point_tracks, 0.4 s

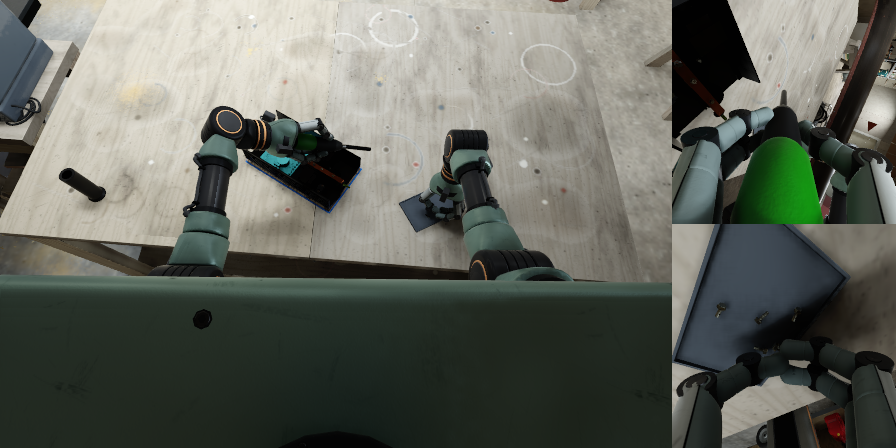R 271 -26 870, 1 58 82, 88 39 -29, 0, tips 0 -5 129, 12 5 130, -12 4 130. L -28 -189 762, 79 -5 61, 47 -59 -66, 20, tips 0 19 144, 12 -17 146, -12 -19 146. Base. Camera 830, 0 -36 -93
0: (449.1, 182.7, 0.772)
1: (433.1, 211.8, 0.873)
2: (440.3, 214.6, 0.867)
3: (0.000, -0.005, 0.129)
4: (0.012, 0.005, 0.130)
5: (-0.012, 0.004, 0.130)
10: (276.7, 136.7, 0.689)
11: (326.8, 135.7, 0.749)
12: (319.2, 148.5, 0.775)
13: (0.000, 0.019, 0.144)
14: (0.012, -0.017, 0.146)
15: (-0.012, -0.019, 0.146)
base: (0.000, 0.000, 0.000)

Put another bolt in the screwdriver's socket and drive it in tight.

0: (452.3, 178.8, 0.754)
1: (435.6, 209.0, 0.855)
2: (443.0, 211.9, 0.849)
3: (0.000, -0.004, 0.128)
4: (0.012, 0.004, 0.129)
5: (-0.012, 0.002, 0.129)
10: (276.5, 136.5, 0.688)
11: (325.3, 138.0, 0.753)
12: (320.5, 146.1, 0.769)
13: (0.000, -0.011, 0.129)
14: (0.012, 0.007, 0.135)
15: (-0.012, 0.008, 0.133)
